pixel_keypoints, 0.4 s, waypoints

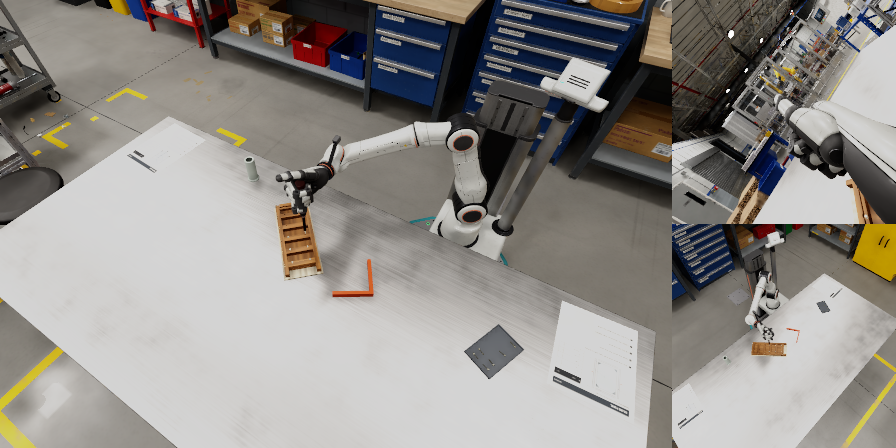R -89 -47 1088, 15 72 -67, -99 8 -14, 0, tips 92 136 113, 31 53 87, 8 50 78, -17 52 69, -40 56 88. Base. Camera 1847, 0 -63 -78

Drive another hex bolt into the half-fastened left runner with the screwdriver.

R465437503472476504465477504t499501500i500504497m500504500r500501498l500501499 B500500500
